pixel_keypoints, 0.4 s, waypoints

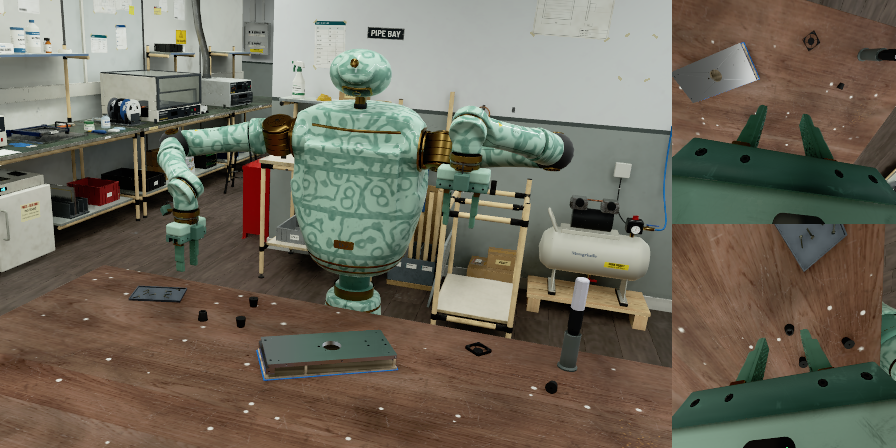R -399 107 1657, -5 96 28, 41 -24 88, 46. L 275 -7 1386, -5 96 29, 95 14 -29, 47. Base. Camera 1515, 5 -96 -29

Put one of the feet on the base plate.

R363543505352610509373601501 L666496503676577501642568505 B500500500
